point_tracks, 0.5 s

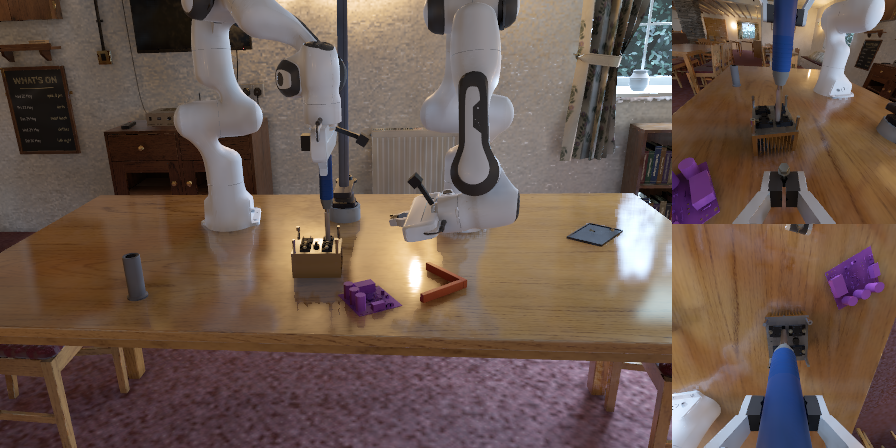R -27 -135 1337, 4 94 33, -10 34 -94, 32. L 143 -9 1342, -93 11 34, 27 -41 87, 3. Camera 585, -4 -94 -34
0: (321.5, 116.5, 1.297)
1: (325.2, 164.3, 1.362)
2: (322.6, 169.5, 1.313)
10: (444.5, 213.3, 1.302)
11: (395.4, 217.3, 1.352)
12: (393.8, 221.1, 1.332)

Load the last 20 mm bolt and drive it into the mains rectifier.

0: (321.3, 118.0, 1.299)
1: (324.4, 167.3, 1.348)
2: (323.3, 169.3, 1.330)
10: (433.1, 218.0, 1.317)
11: (384.4, 219.7, 1.364)
12: (382.8, 222.4, 1.346)
